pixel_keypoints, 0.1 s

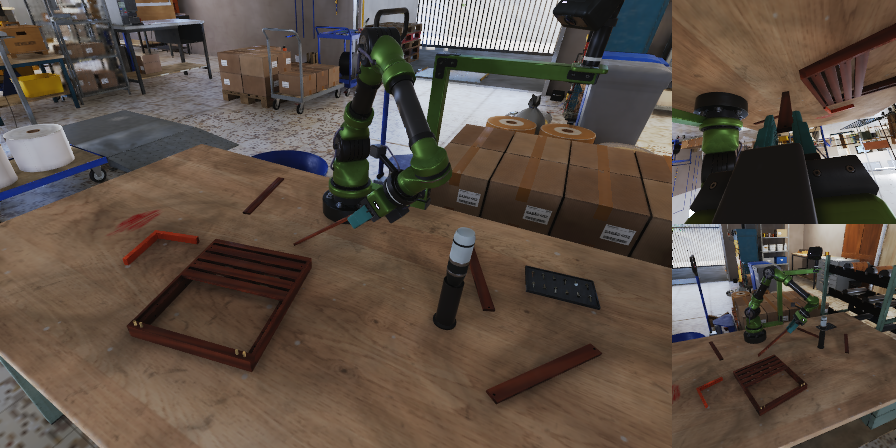R 52 -14 789, -51 38 77, -65 41 -64, 25. Camera 586, 1 -84 -54

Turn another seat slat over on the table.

R560462506536502500525513505
